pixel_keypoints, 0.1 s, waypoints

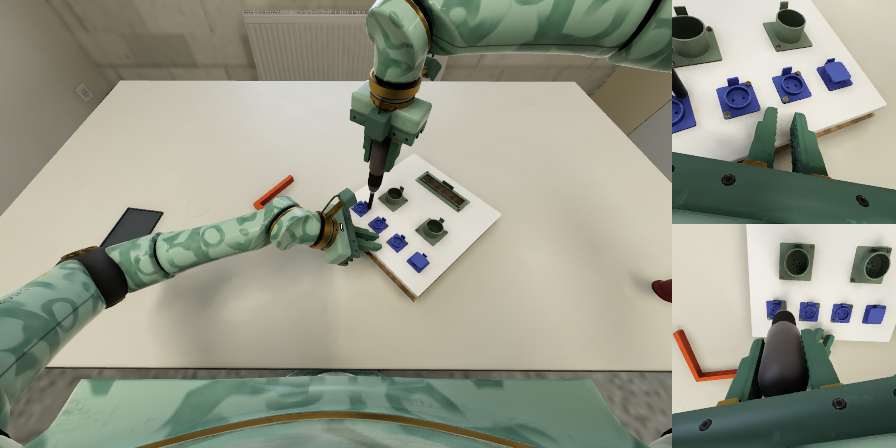R 81 -121 455, 0 52 86, 82 49 -30, 34. L 82 39 530, 80 19 56, 16 84 -52, 15. Base. Head 0 58. Camera 518, 0 -53 -85

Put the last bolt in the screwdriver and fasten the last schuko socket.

R555310504538400490547406512 L492512503538537504535516503 B500500500 E501500
